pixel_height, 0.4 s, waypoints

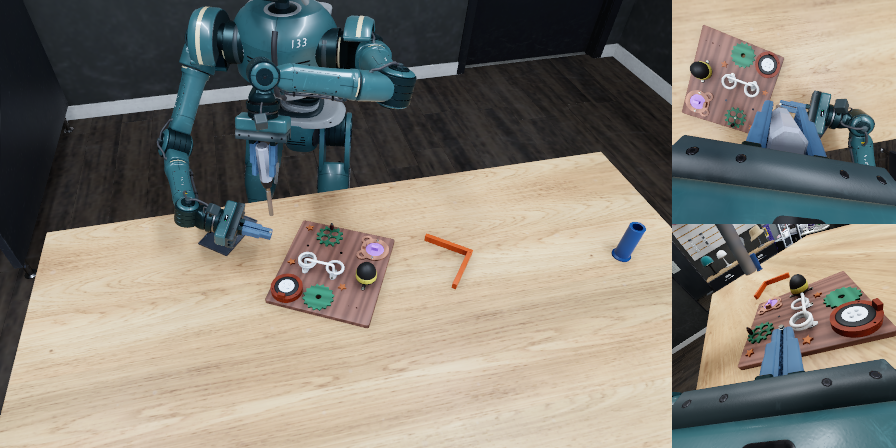R -182 952 898, 97 21 -15, -19 19 -96, 2. L -165 732 884, -5 94 -33, -99 0 16, 28. Base. Camera 1044, 0 72 70, 100 1 0

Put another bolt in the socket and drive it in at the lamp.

R269233096477497490498 L264178287500500500473 B500500500
